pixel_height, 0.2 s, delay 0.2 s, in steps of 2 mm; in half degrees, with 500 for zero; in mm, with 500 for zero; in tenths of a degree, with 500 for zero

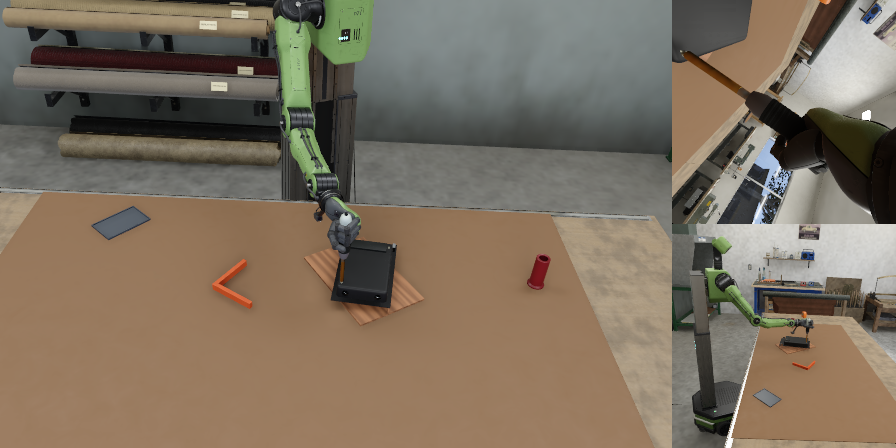R 41 957 1185, -34 5 -94, 94 4 -33, 0, tips 35 64 103, 20 38 68, 6 37 67, -9 34 61. Base. Camera 1953, 3 60 80, 100 -4 0

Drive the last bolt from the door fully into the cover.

R334245497501500500500t499502499i501507489m500509491r499508493 B500500500
